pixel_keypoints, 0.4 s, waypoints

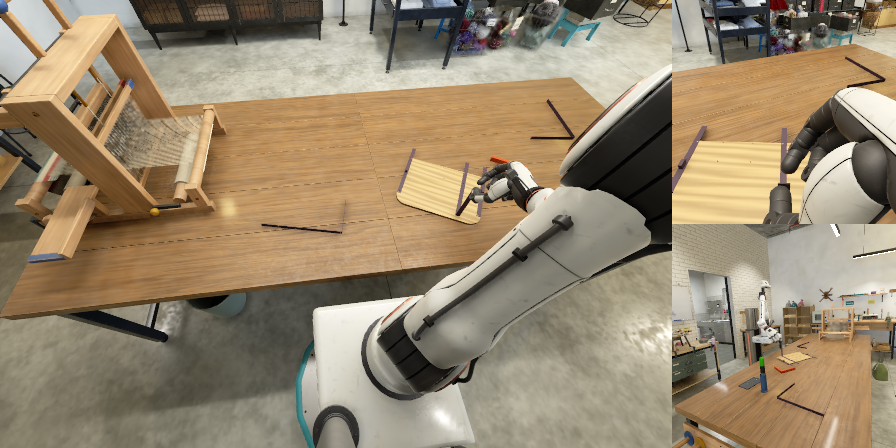R 428 -110 807, -39 9 92, 61 -72 33, 6, tips 25 47 155, 25 87 157, 9 62 105, -14 57 94, -30 56 85. Base. Camera 789, 0 -53 -85

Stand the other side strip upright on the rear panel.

R685413450640437454645426459t500499500i500500500m500500500r500500500l500500500 B500500500
